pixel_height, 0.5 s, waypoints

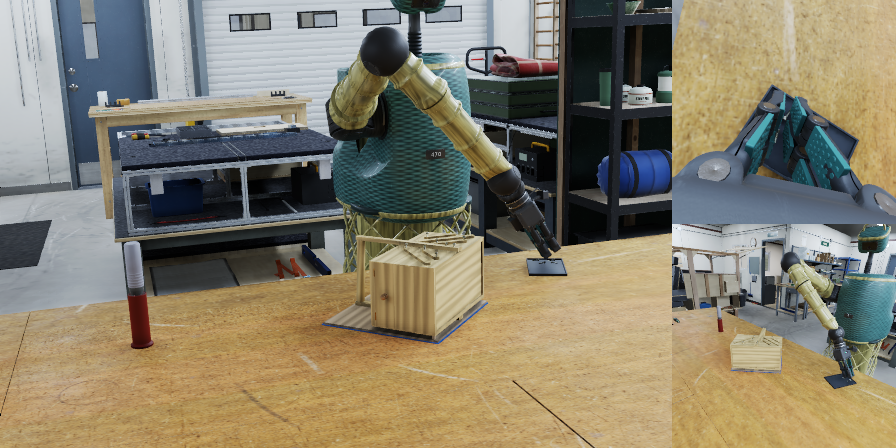R 544 580 2122, 53 84 6, 12 -1 -99, 10. Base. Camera 626, -1 22 97, 100 5 0

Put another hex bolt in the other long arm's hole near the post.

R548253030501502500499 B500500500
